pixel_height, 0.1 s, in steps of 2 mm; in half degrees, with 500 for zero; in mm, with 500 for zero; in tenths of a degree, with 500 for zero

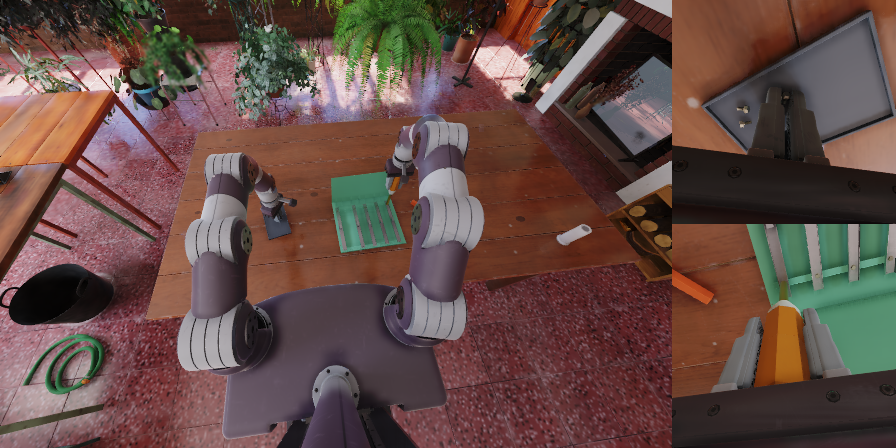R 228 691 575, 0 100 0, -99 0 -11, 35. L -247 820 500, 0 100 0, -34 0 -94, 8. Base. Camera 1595, 0 87 50, 100 0 0

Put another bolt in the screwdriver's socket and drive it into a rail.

R393185450500500500490 L278217387500500500501 B500500500
